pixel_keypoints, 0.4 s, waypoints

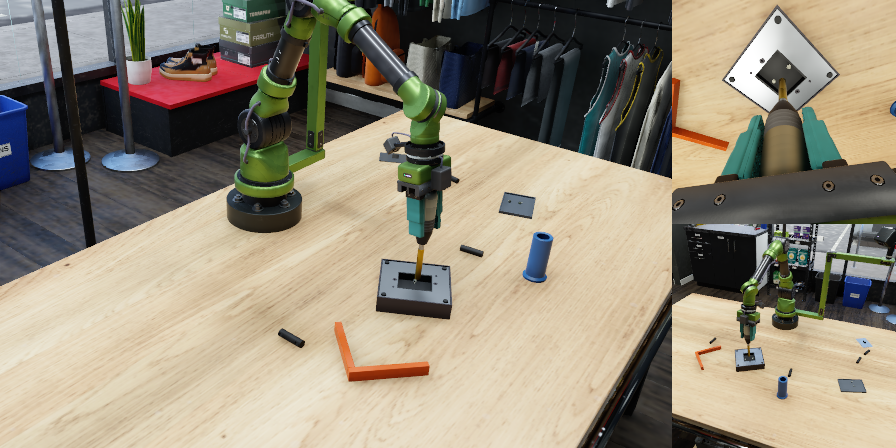R 160 2 1226, 5 92 39, 69 -32 65, 39. Camera 732, 5 -88 -48

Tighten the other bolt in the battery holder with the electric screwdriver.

R590399510581500512598487507
